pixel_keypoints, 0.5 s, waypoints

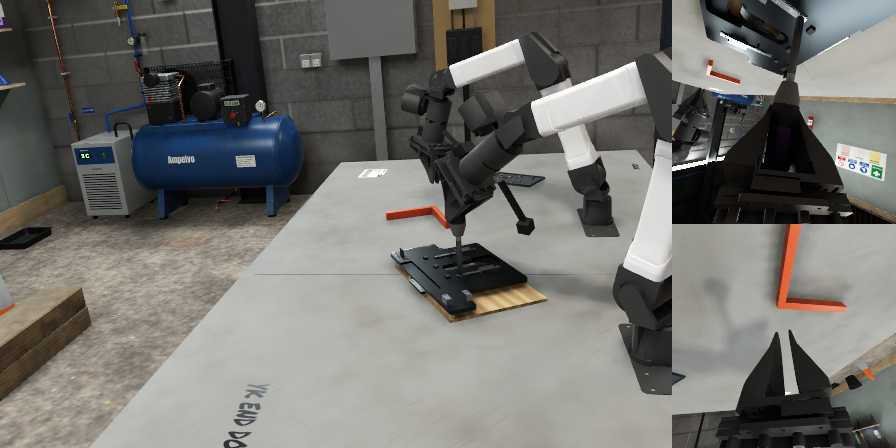R 254 -115 1664, -14 90 42, -87 8 -48, 13. L 223 -16 1208, -41 43 80, -79 27 -55, 30. Camera 540, -10 -94 -32

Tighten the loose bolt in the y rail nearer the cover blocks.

R624357550623419549612420554 L657441500611491503625482498
